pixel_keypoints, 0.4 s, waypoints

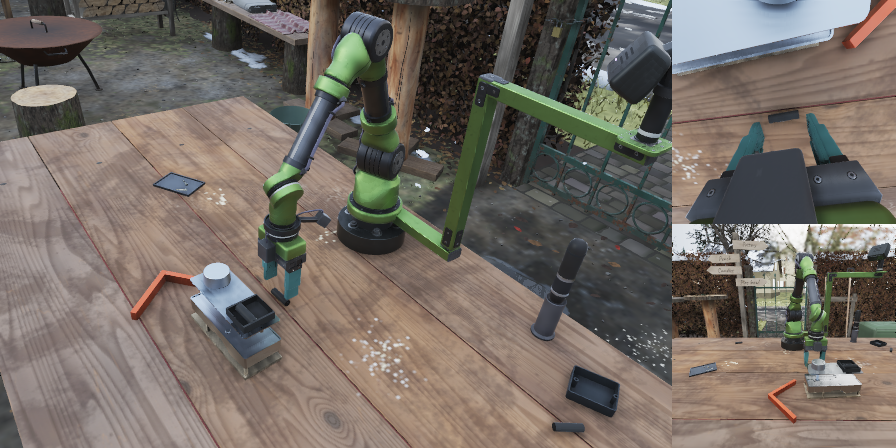R -112 118 1069, -8 82 57, -65 -47 60, 62. Camera 756, 7 -82 -56

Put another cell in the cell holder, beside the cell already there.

R447529515
